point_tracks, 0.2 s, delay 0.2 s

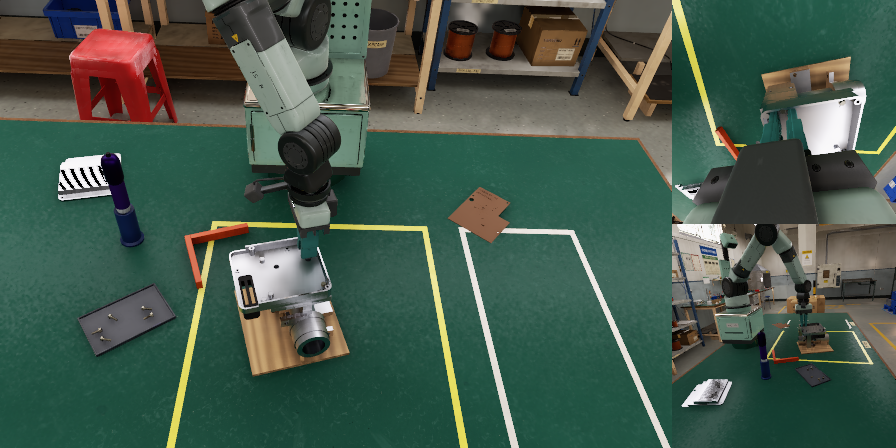R -51 40 1005, -5 72 70, 28 68 -68, 12. Camera 869, 5 -72 -70
0: (307.6, 194.8, 0.921)
1: (304.1, 239.4, 1.016)
2: (308.7, 252.3, 0.994)

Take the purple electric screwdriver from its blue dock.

0: (306.5, 191.3, 0.915)
1: (303.1, 236.6, 1.009)
2: (307.7, 249.5, 0.987)
